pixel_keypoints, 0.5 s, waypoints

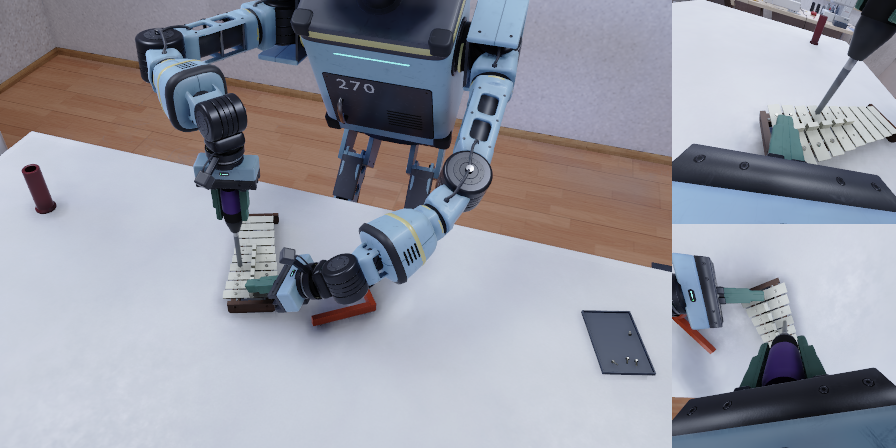R -199 -22 1201, -1 78 63, -100 -5 5, 37. L -163 122 1230, -86 11 49, 32 -63 70, 0. Base. Camera 965, 0 -75 -67

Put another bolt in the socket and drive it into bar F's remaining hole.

R390410505402487505392487504 L468587503420586505415600502
